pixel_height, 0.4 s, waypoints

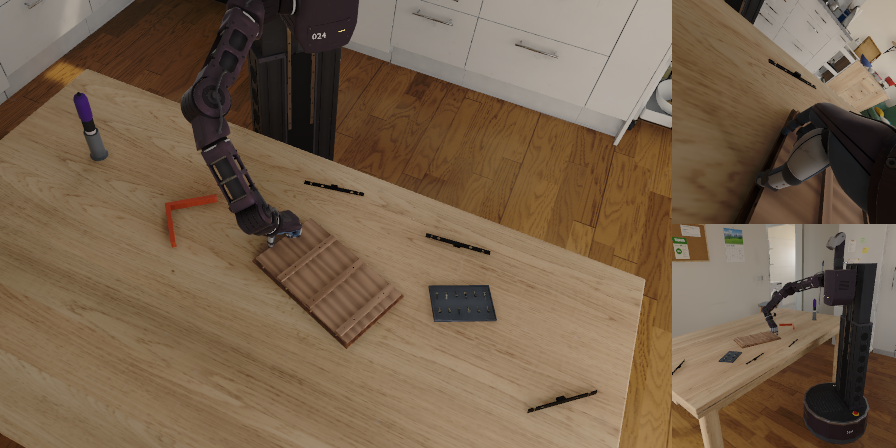R -64 1190 887, 0 100 1, 69 0 72, 40, tips 17 3 105, 15 75 106, 5 37 59, -8 34 53, -17 34 48. Base. Camera 1208, 4 79 62, 100 -6 0

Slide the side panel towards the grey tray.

R283235023500500500503t496498500i498503499m500500499r500501499l501499499 B500500500
